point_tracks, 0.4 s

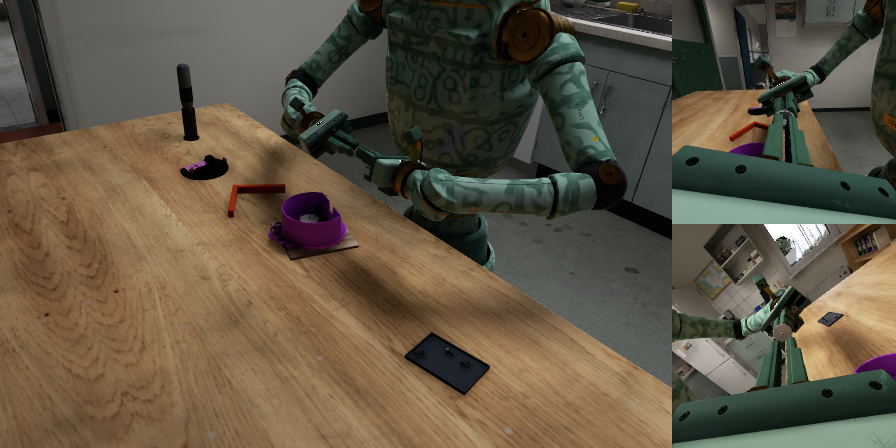R 32 -159 1137, 57 43 -70, -75 61 -24, 8. L 58 -142 1099, -57 -43 70, 79 -5 61, 5. Base. Camera 649, 2 -86 -52
0: (318.7, 129.3, 1.221)
1: (355.5, 143.1, 1.141)
2: (345.4, 150.9, 1.134)
10: (402.7, 174.9, 1.015)
11: (368.3, 152.9, 1.107)
12: (358.8, 152.6, 1.091)
base: (0.000, 0.000, 0.000)

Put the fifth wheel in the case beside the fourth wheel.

0: (323.5, 132.0, 1.206)
1: (361.3, 146.1, 1.126)
2: (350.7, 154.3, 1.119)
10: (402.8, 175.0, 1.015)
11: (367.3, 152.9, 1.105)
12: (359.8, 152.7, 1.093)
